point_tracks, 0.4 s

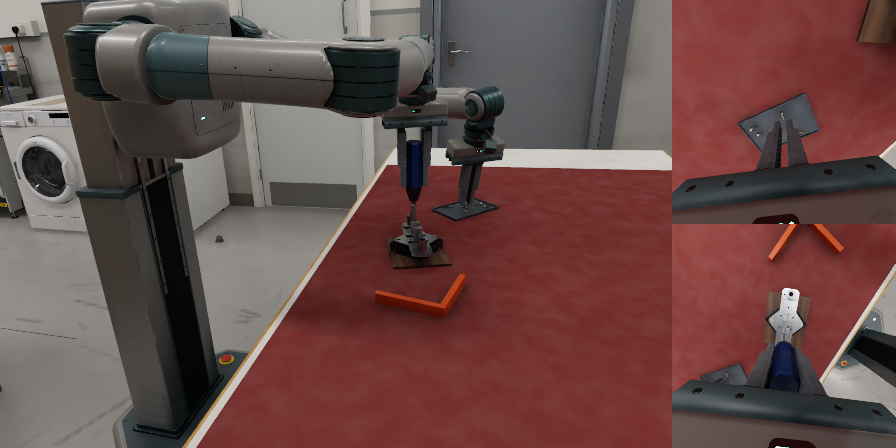R 168 -96 1087, 5 92 38, -100 6 -1, 34. L 334 -65 1294, 0 80 60, -98 13 -18, 10. Base. Camera 488, -6 -92 -38
0: (413.1, 123.4, 1.042)
1: (425.3, 177.9, 1.088)
2: (400.2, 179.5, 1.087)
10: (472.5, 156.7, 1.222)
11: (459.4, 198.4, 1.291)
12: (470.1, 197.0, 1.296)
base: (0.000, 0.000, 0.000)

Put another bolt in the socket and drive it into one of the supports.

0: (413.4, 125.0, 1.043)
1: (423.1, 179.7, 1.088)
2: (402.8, 180.9, 1.088)
10: (475.1, 165.7, 1.222)
11: (459.2, 205.0, 1.297)
12: (469.3, 203.2, 1.305)
